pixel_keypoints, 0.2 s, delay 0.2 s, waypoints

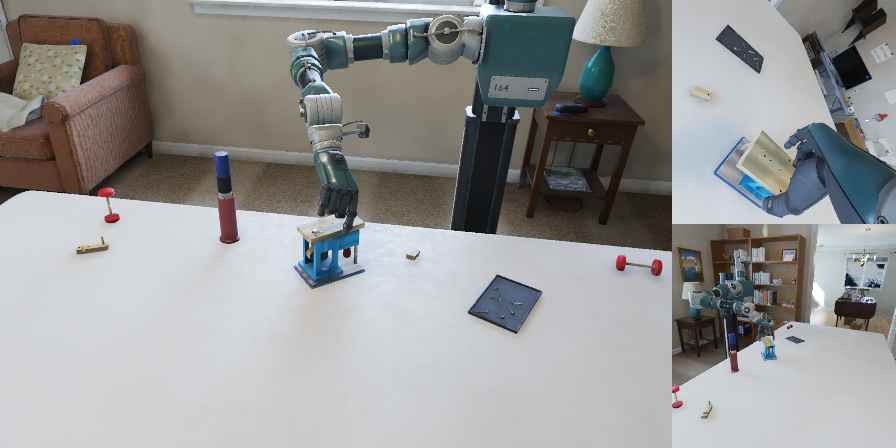R -5 -8 1091, -23 90 38, 53 44 -73, 51, tips 15 1 125, 15 92 126, 6 44 74, -10 40 66, -21 39 59. Base. Camera 662, 1 -86 -51

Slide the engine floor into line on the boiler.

R510415504488485503506508503t500501500i500500500m500500500r500500500l500500500 B500500500
